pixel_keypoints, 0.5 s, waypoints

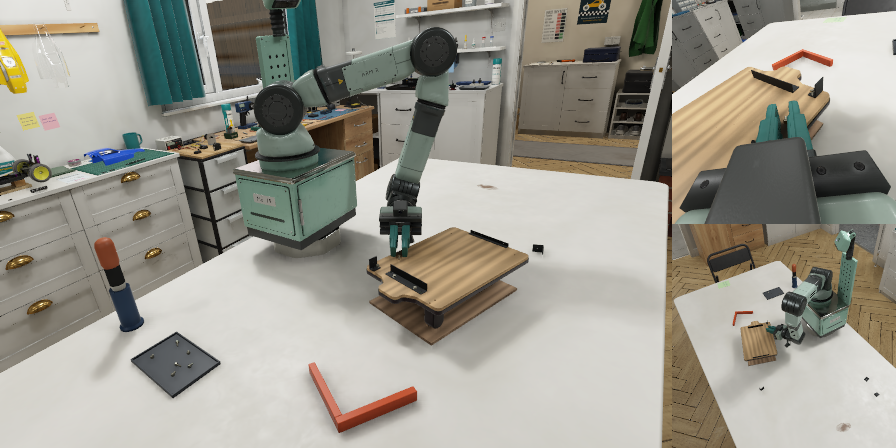R 134 52 867, -16 62 -77, -98 -1 20, 13. Camera 517, -8 -91 -41

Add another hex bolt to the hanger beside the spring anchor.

R564485500566535501557535499
